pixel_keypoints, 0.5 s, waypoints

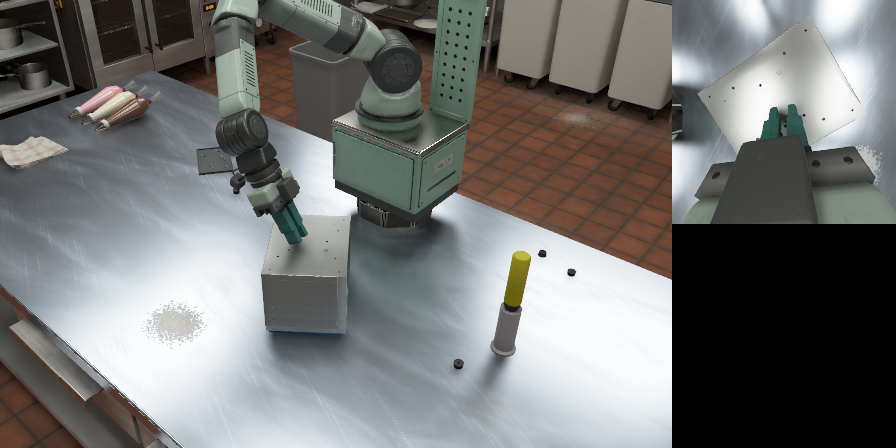R -77 21 1243, 42 84 35, -42 52 -74, 13. Camera 892, 0 -82 -57

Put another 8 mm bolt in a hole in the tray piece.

R405464548460506503451519503
